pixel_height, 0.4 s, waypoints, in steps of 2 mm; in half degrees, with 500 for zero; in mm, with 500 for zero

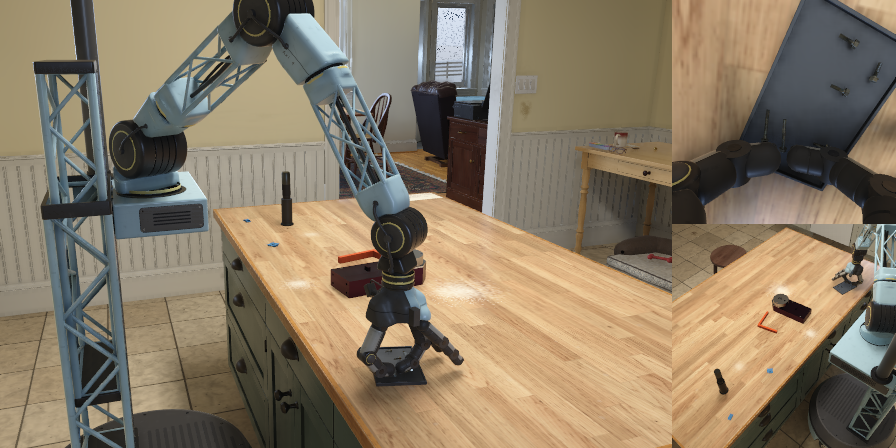R 114 588 1076, 0 100 0, 89 0 46, 4, tips 0 -15 158, 30 124 157, 0 13 160, -30 124 157. Camera 1362, 0 26 96, 100 0 0

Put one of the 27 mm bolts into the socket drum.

R395372386500496500499t500500500i500500500m500500500r500500500
